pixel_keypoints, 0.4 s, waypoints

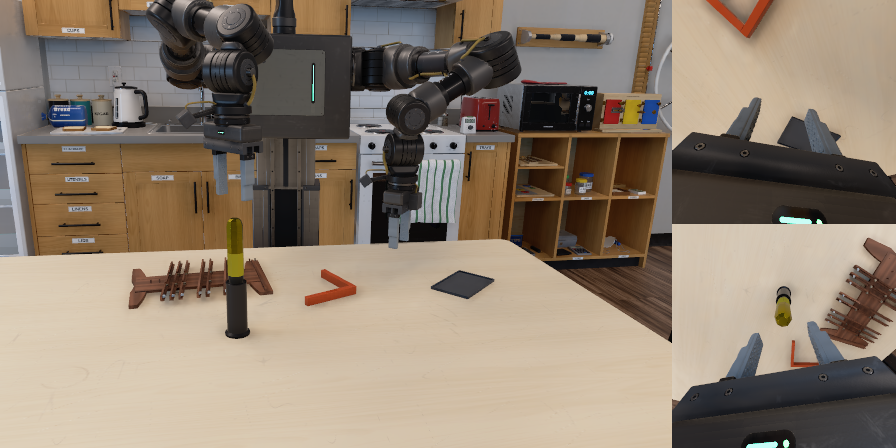R -185 -60 1022, -2 96 27, -75 -19 64, 62. L 145 35 1301, -2 96 27, 45 -23 86, 60. Base. Camera 503, 2 -96 -27

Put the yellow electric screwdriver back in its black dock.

R396341497413446497384436497 L564445500 B500500500
